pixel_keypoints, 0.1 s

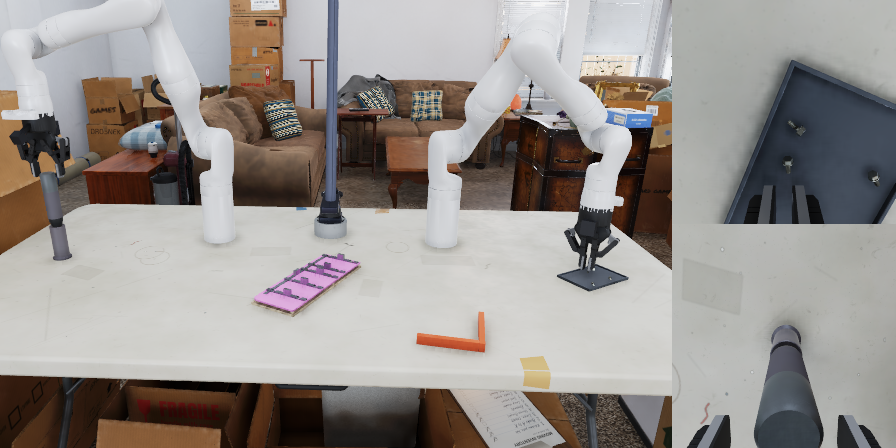R -750 -142 1423, 1 94 34, -99 -5 15, 61. L 637 92 1386, -1 95 33, 78 21 -59, 9. Camera 585, 0 -94 -33

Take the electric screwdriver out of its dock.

R206363507229433506201431506 L756486500756555498740550502
